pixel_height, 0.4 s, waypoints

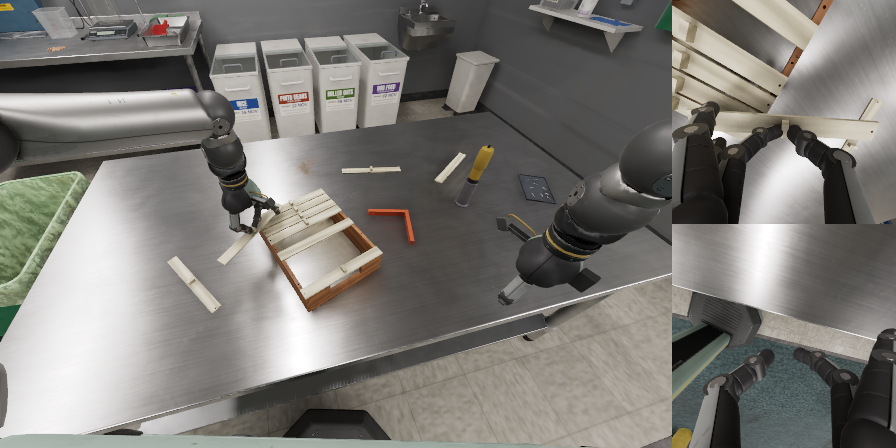R 330 454 230, 0 100 0, 83 0 55, 22, tips 0 -20 145, 23 101 130, 0 19 146, -23 102 129. L -224 526 457, 0 100 0, -50 0 -87, 2, tips 0 12 144, 23 -79 145, 0 -8 146, -23 -77 145. Base. Camera 648, 0 75 66, 100 0 0

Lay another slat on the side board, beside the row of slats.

R512292193500500500499t500500500i500501499m500500500r500500500 L293218130501537499498t500488495i500500500m500517491r500500500 B500500500
